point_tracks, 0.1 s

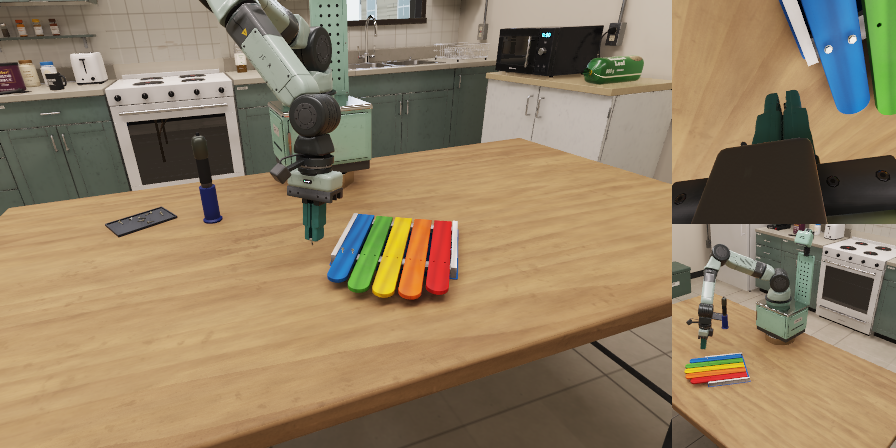R -42 17 799, -3 94 33, 87 18 -46, 6. Camera 431, -4 -90 -43
0: (314.0, 171.4, 0.759)
1: (307.8, 230.7, 0.805)
2: (319.1, 233.2, 0.793)

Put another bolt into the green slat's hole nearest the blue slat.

0: (341.7, 169.6, 0.774)
1: (333.6, 230.1, 0.805)
2: (343.1, 231.6, 0.798)
